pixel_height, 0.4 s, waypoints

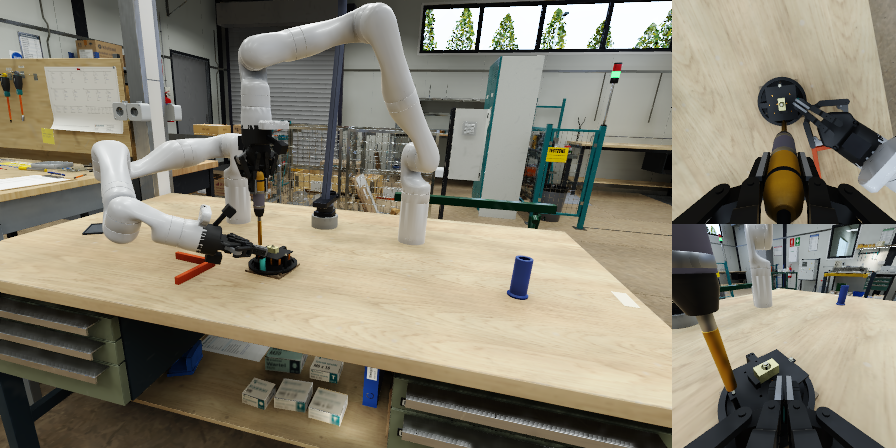R -192 343 885, 87 33 35, 37 0 -93, 2. L -197 179 942, 0 100 0, -57 0 -82, 30. Camera 410, 1 29 96, 100 -3 0

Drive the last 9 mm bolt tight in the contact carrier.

R256251062500500501502 L257183228500500500490
